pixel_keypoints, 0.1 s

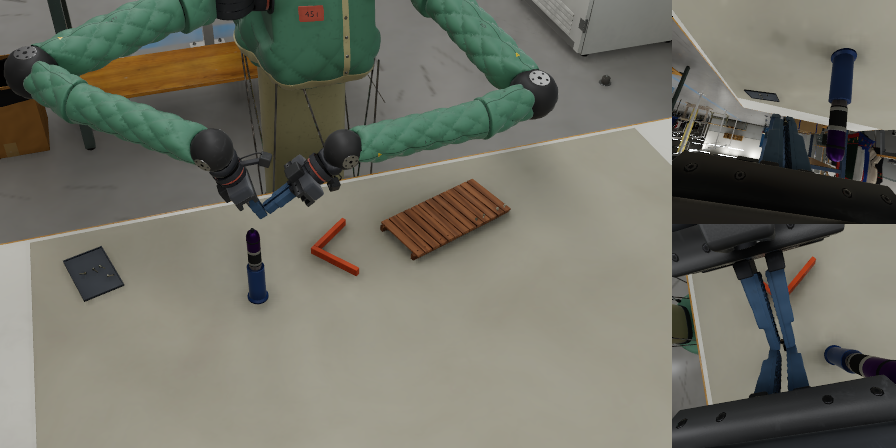R -170 -31 1788, 41 58 70, 29 65 -70, 9. L -147 -41 1785, -79 58 21, 29 65 -70, 5. Base. Camera 1357, 1 -74 -68

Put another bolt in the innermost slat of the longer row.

R396428499421470501425485498 L476423500435474501433467499 B500500500
